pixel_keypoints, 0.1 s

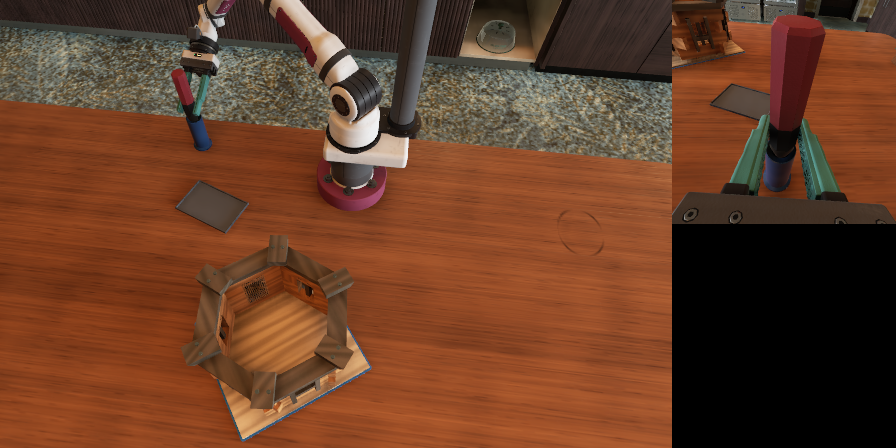R -353 -276 1119, -19 97 -11, -98 -18 11, 30. Camera 936, 0 -53 -85

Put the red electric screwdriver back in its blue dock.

R364259502357330503349327501
